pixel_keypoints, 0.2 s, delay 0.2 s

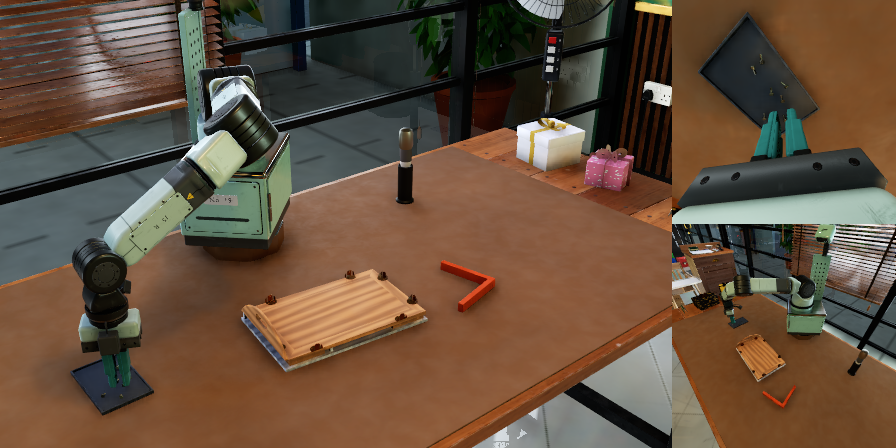R -378 266 1352, 2 89 45, 99 -9 13, 12. Camera 875, -2 -89 -45

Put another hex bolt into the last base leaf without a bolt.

R275642508
